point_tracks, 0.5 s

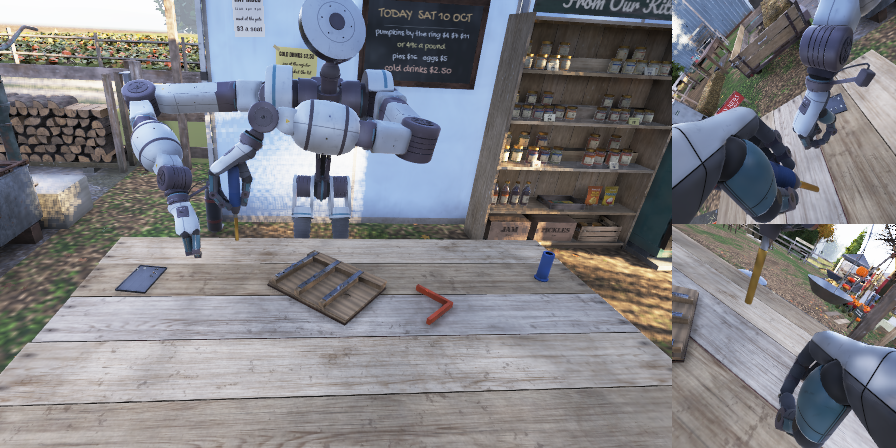R -430 99 1222, 8 91 41, 31 37 -88, 0, tips 24 50 133, 28 66 135, 9 55 83. L -291 -63 1115, 8 94 34, 95 -17 25, 22, tips 21 -31 153, 34 -74 154, 9 -73 154. Base. Camera 750, 5 -90 -43
0: (187.6, 219.5, 1.173)
1: (196.5, 253.3, 1.231)
2: (196.5, 256.1, 1.213)
3: (0.024, 0.050, 0.133)
4: (0.028, 0.066, 0.135)
5: (0.009, 0.055, 0.083)
10: (224.9, 158.8, 1.074)
11: (239.8, 199.6, 1.120)
12: (224.8, 202.0, 1.110)
13: (0.021, -0.031, 0.153)
14: (0.034, -0.074, 0.154)
15: (0.009, -0.073, 0.154)
base: (0.000, 0.000, 0.000)

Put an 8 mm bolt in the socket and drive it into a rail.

0: (184.5, 220.1, 1.178)
1: (205.1, 252.7, 1.224)
2: (203.7, 255.0, 1.205)
3: (0.025, 0.054, 0.131)
4: (0.029, 0.063, 0.133)
5: (0.009, 0.055, 0.082)
10: (224.9, 158.4, 1.074)
11: (237.2, 199.7, 1.118)
12: (227.5, 201.2, 1.111)
13: (0.022, -0.056, 0.146)
14: (0.031, -0.060, 0.149)
15: (0.008, -0.059, 0.148)
